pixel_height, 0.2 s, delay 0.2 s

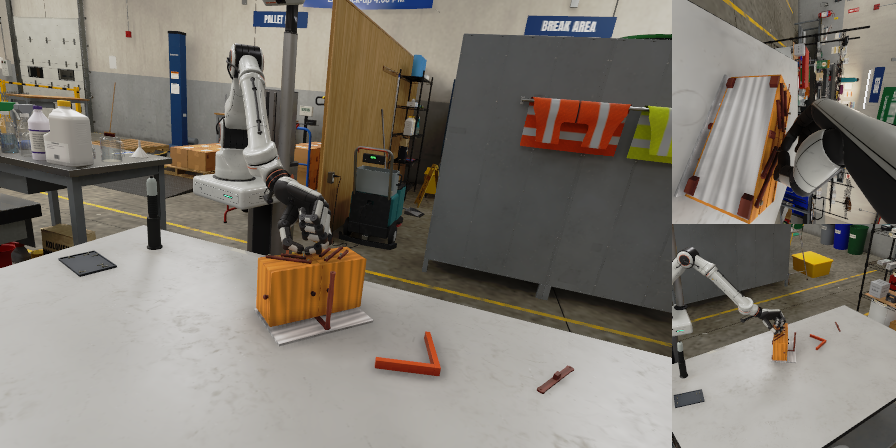R -44 341 839, 1 68 -73, 100 0 2, 0, tips 24 55 154, 26 77 156, 9 62 100, -14 57 90, -30 56 81. Base. Camera 503, 3 30 95, 100 -10 0

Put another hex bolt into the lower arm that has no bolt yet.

R303253162493500500500t500501500i500500500m500500500r500500500l500500500 B500500500
